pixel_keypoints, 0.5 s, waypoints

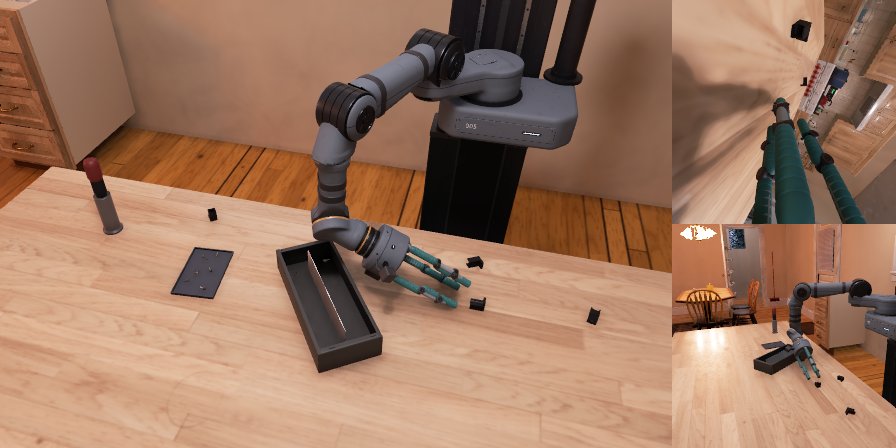R 249 136 1155, 88 47 9, 43 -85 31, 44. Base. Camera 886, -1 -77 -64

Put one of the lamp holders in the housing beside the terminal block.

R585568502630624504638592500
